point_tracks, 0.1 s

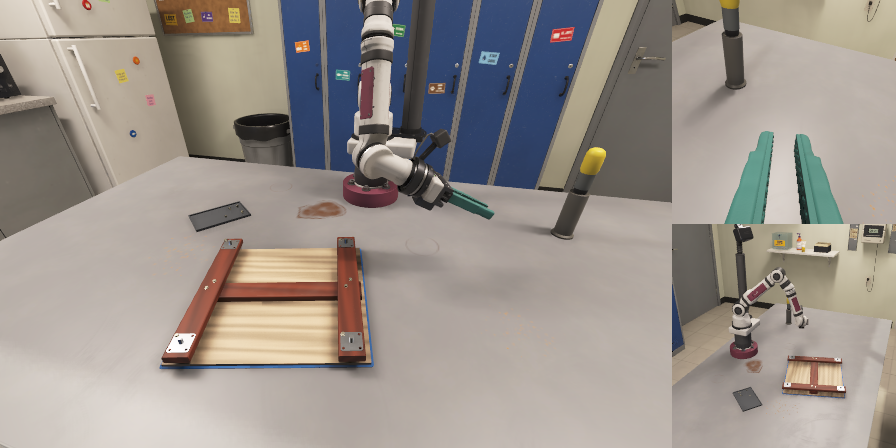R 284 -28 603, 91 36 22, 1 50 -87, 18. Camera 434, -2 -85 -52
0: (430.1, 184.5, 0.576)
1: (478.0, 204.2, 0.619)
2: (486.3, 213.3, 0.586)

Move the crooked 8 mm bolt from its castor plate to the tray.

0: (400.3, 188.0, 0.579)
1: (452.9, 209.8, 0.611)
2: (457.4, 218.1, 0.582)
